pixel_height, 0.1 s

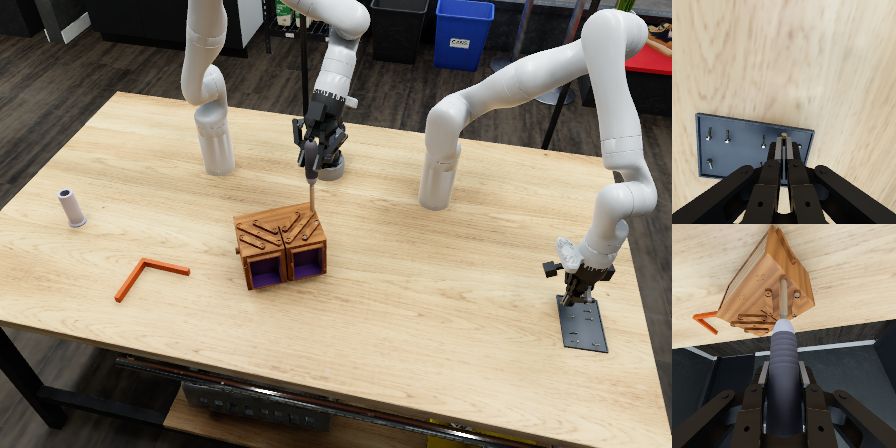R -49 743 956, -28 76 -59, 90 -1 -44, 29. L 559 1000 768, -3 100 1, 0 -1 100, 2. Camera 1046, 1 70 71, 100 -1 0

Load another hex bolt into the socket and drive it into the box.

R310160295500500500471 L556289068503504515499
